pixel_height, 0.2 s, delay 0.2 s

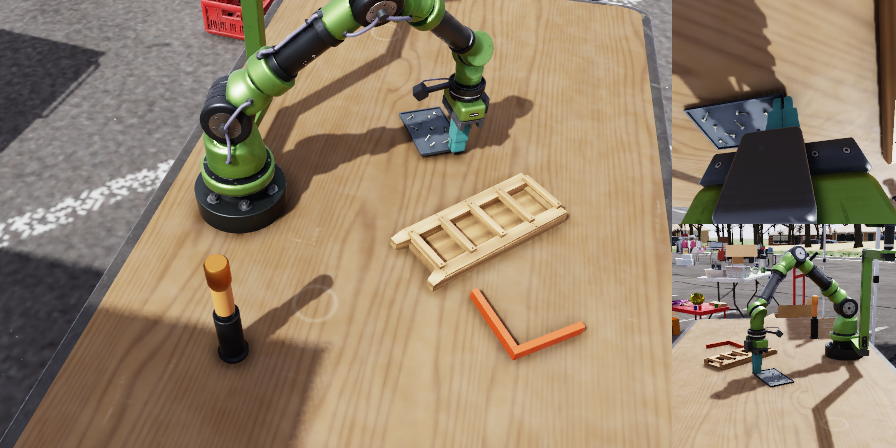R 257 864 1004, 2 100 -3, 24 -3 -97, 3. Camera 888, 1 74 67, 100 -1 0

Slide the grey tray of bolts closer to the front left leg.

R458145021502500501497
